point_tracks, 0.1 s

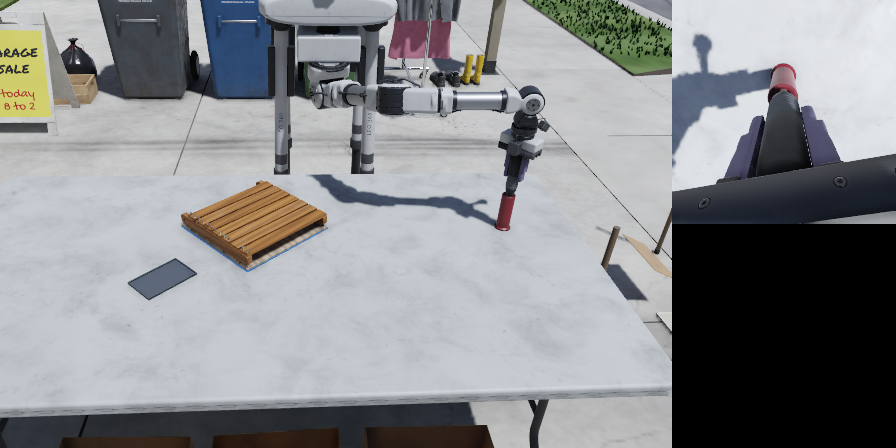R 513 -143 1687, -3 84 54, 72 40 -57, 34. Base. Camera 1727, 2 -84 -54
0: (521.5, 135.0, 1.622)
1: (504.8, 170.1, 1.703)
2: (521.5, 176.6, 1.672)
base: (0.000, 0.000, 0.000)

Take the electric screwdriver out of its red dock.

0: (523.2, 123.7, 1.604)
1: (508.4, 160.6, 1.681)
2: (521.1, 165.3, 1.658)
